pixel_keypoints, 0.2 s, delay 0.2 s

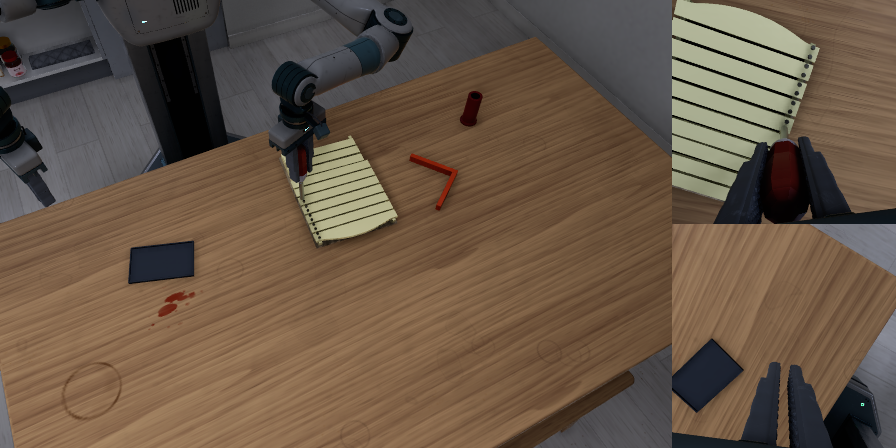R -597 -55 1137, -2 56 83, -74 -57 37, 10. L -81 -123 1292, 0 58 82, -67 60 -43, 32. Base. Camera 1133, 2 -57 -82

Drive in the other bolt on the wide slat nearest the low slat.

R184401500215465499205451501 L462366502462424507467418497 B500500500
